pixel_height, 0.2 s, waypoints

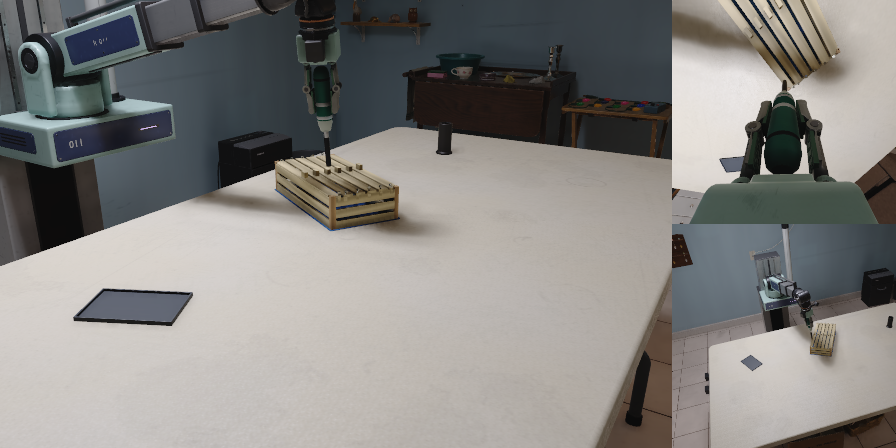R -25 203 1200, 6 99 13, 99 -4 -16, 30. Base. Camera 449, 0 35 94, 100 1 0

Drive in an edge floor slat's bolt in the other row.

R328108241496500498470
